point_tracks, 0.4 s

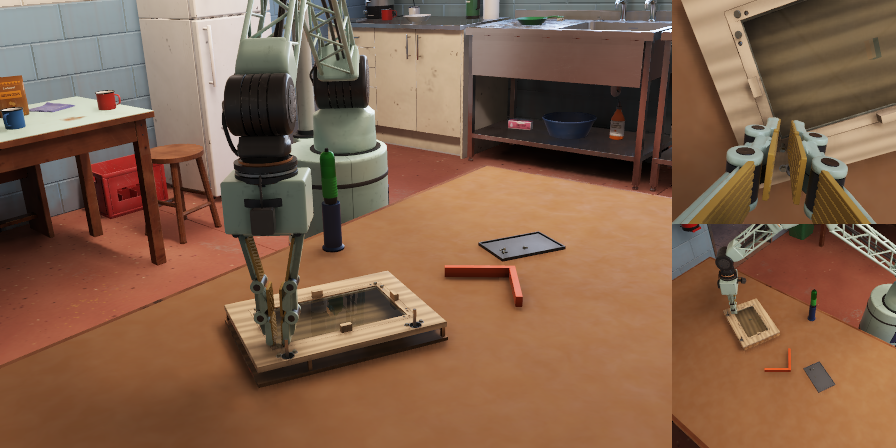R -87 158 1067, 5 95 31, 100 -2 -9, 11. Base. Camera 574, -5 -94 -35
0: (271.9, 252.7, 1.030)
1: (267.7, 326.6, 1.069)
2: (287.8, 326.5, 1.066)
base: (0.000, 0.000, 0.000)

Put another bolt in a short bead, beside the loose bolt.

0: (271.5, 251.7, 1.029)
1: (267.3, 325.7, 1.067)
2: (287.5, 325.6, 1.064)
